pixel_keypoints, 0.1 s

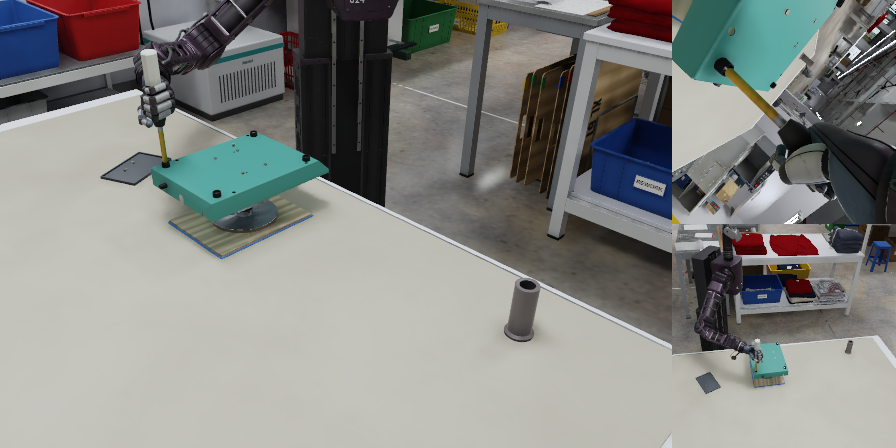R -359 -194 1197, -42 54 -73, 90 33 -28, 0, tips 29 53 86, 16 31 58, 5 30 58, -8 26 54, -18 25 52. Base. Camera 705, 1 -86 -51

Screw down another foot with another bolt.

R343303502299339502308344502t499503499i501508490m500510491r498511490l499508487 B500500500
